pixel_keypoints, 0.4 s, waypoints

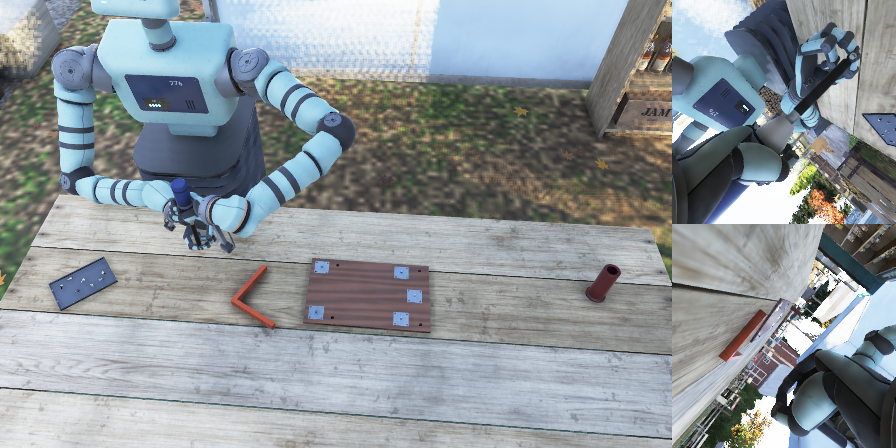R -332 63 1283, 17 85 -50, 98 -17 5, 0, tips 14 34 91, 16 43 91, 6 36 58. L -387 -26 1165, -97 26 -1, 19 66 -72, 0, tips 31 -55 86, 16 -29 61, 4 -28 60. Base. Camera 1905, 0 -64 -77

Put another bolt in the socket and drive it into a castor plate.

R363476500t501501499i500498499m500500500 L379460499327486500327477500t497491495i502492482m501491486
